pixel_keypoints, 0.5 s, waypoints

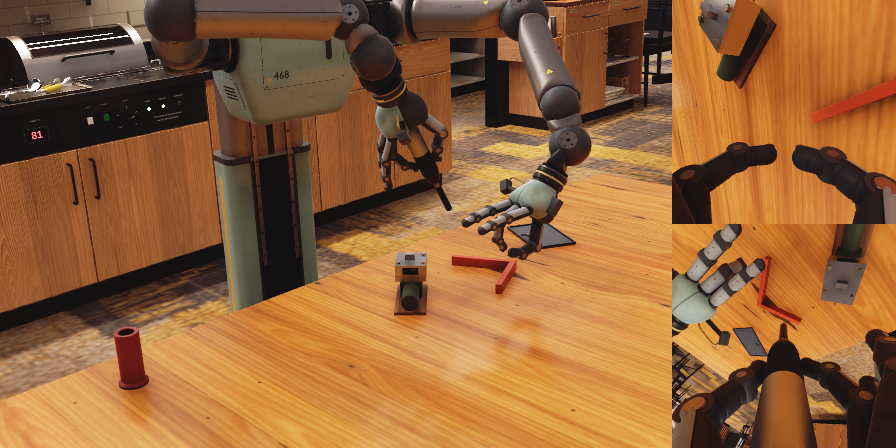R 161 -118 1567, 43 69 59, -90 39 19, 25, tips 0 -22 144, 23 78 145, 0 20 146, -23 77 145. L 313 55 1587, -51 86 1, 71 41 58, 12, tips 0 16 128, 23 -102 130, 0 -13 130, -23 -102 129. Base. Camera 660, -6 -95 -32

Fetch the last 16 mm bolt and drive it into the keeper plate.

R561327500593397501579407499t500527487i500500500m500459476r500500500 L698438551685528553667518567t500501500i500499499m500499500r500500500 B500500500
